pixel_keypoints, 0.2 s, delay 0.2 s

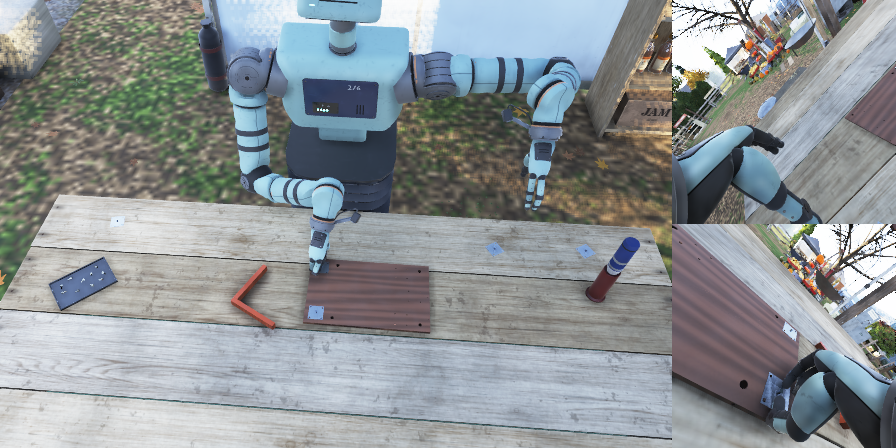R -42 115 1380, 0 64 77, -35 72 -60, 5, tips 15 27 90, 15 53 91, 5 37 62. L 422 -77 1152, 0 64 77, 9 -77 63, 81, tips 13 10 103, 18 -89 104, 3 -89 105. Base. Camera 1905, 0 -64 -77

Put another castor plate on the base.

R482522500484560499482568502t500499501i500499501m500500501 L705386500
